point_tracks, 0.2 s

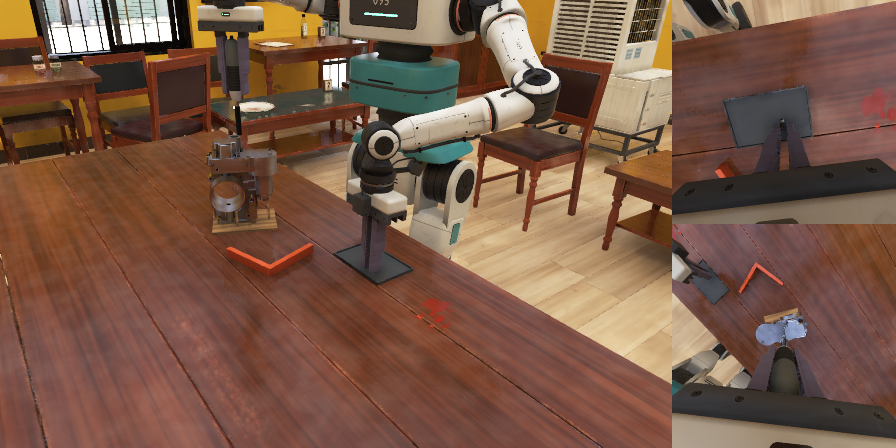R -220 -298 1134, -1 91 42, -98 -10 19, 30. L 72 81 1050, -3 90 43, 57 37 -73, 12. Base. Camera 553, 1 -90 -44
0: (230.5, 29.0, 1.083)
1: (245.5, 87.7, 1.129)
2: (224.0, 86.6, 1.138)
10: (374.2, 208.9, 0.998)
11: (375.4, 266.1, 1.039)
12: (365.6, 259.3, 1.062)
base: (0.000, 0.000, 0.000)

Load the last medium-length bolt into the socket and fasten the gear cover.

0: (230.6, 28.5, 1.082)
1: (239.1, 86.9, 1.131)
2: (230.5, 86.5, 1.135)
10: (374.0, 209.3, 0.999)
11: (375.0, 266.5, 1.039)
12: (365.4, 259.8, 1.063)
